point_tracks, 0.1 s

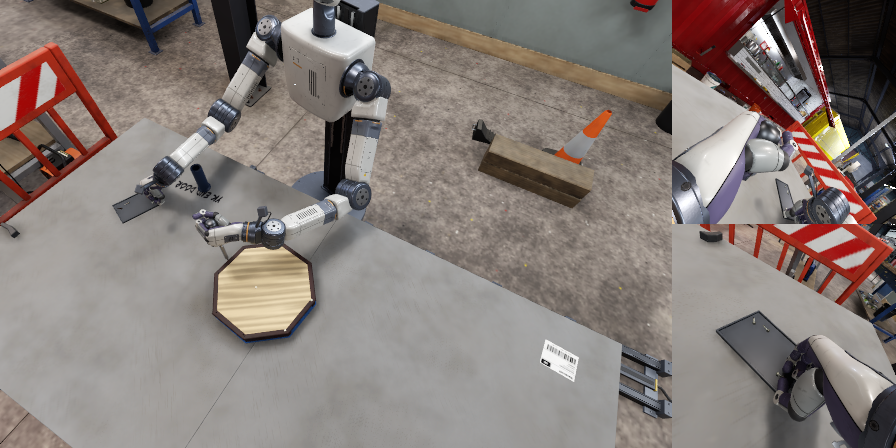R -669 -82 1261, -16 68 72, -85 -47 25, 1, tips 17 35 106, 18 59 108, 6 43 74, -10 40 66, -21 39 59. L -397 -26 973, -80 -55 24, 57 -58 58, 0, tips 36 -63 102, 20 -35 72, 5 -34 71, -9 -29 67, -21 -28 66. Base. Camera 1048, 5 -54 -84
0: (146.6, 175.7, 1.174)
1: (156.5, 202.1, 1.258)
2: (152.4, 199.6, 1.263)
3: (0.017, 0.035, 0.106)
4: (0.018, 0.059, 0.108)
5: (0.006, 0.043, 0.074)
6: (-0.010, 0.040, 0.066)
7: (-0.021, 0.039, 0.059)
10: (226.8, 237.6, 0.945)
11: (199.1, 212.1, 0.979)
12: (193.5, 216.1, 0.967)
13: (0.036, -0.063, 0.102)
14: (0.020, -0.035, 0.072)
15: (0.005, -0.034, 0.071)
16: (-0.009, -0.029, 0.067)
17: (-0.021, -0.028, 0.066)
base: (0.000, 0.000, 0.000)

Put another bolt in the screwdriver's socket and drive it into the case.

0: (147.0, 176.0, 1.176)
1: (156.9, 202.4, 1.260)
2: (152.8, 199.8, 1.265)
3: (0.017, 0.035, 0.107)
4: (0.018, 0.059, 0.107)
5: (0.006, 0.044, 0.074)
10: (227.8, 238.8, 0.947)
11: (200.3, 213.5, 0.982)
12: (194.6, 217.5, 0.970)
13: (0.034, -0.066, 0.101)
14: (0.022, -0.043, 0.056)
15: (0.005, -0.045, 0.056)
16: (-0.010, -0.041, 0.055)
17: (-0.022, -0.041, 0.045)
